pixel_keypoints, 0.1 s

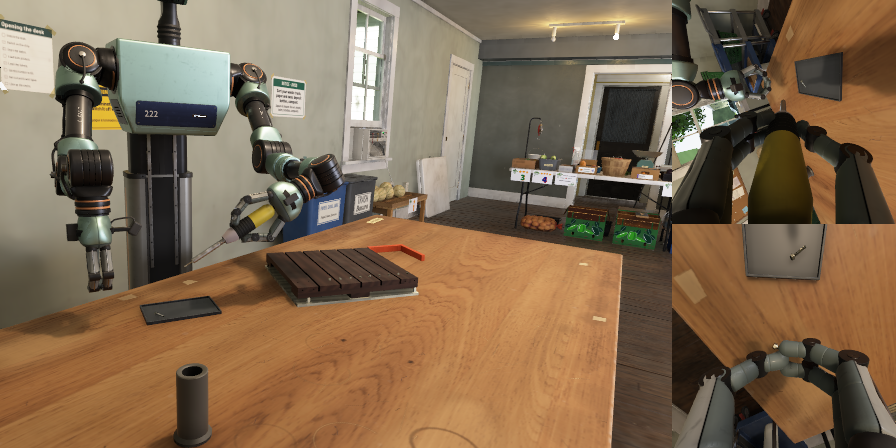R -456 128 913, 0 99 14, 57 11 -81, 0, tips 0 -4 129, 12 4 130, -12 3 130. L -200 11 1013, -76 54 -35, 49 84 23, 23, tips 0 20 145, 12 -18 146, -12 -21 146. Base. Camera 1168, 5 -98 -21

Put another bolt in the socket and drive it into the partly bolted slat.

R260505502264595501265599501t500504497i500497498m500497499 L451461502410513500403496503t500477490i500513495m500517493 B500500498
